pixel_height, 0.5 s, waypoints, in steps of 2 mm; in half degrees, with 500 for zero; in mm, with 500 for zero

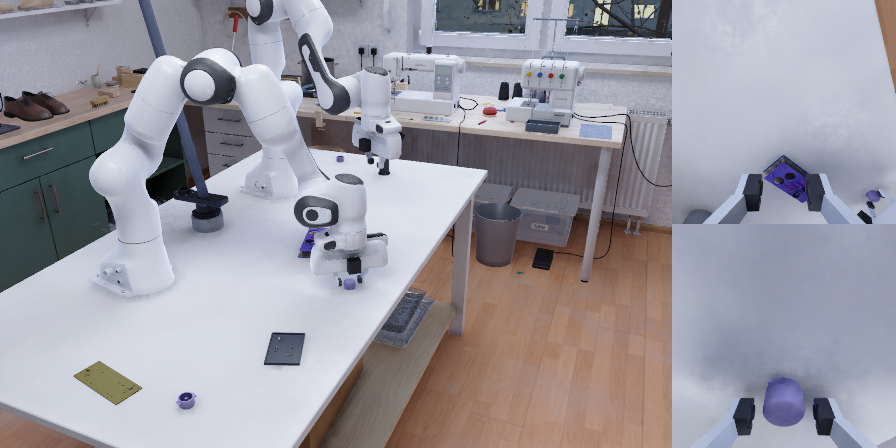R 17 805 1405, -1 100 0, 97 1 26, 46. L 107 622 1812, 0 100 0, 57 1 -82, 34. Camera 1587, -1 42 91, 100 2 0

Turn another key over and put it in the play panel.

R349279391500500500476
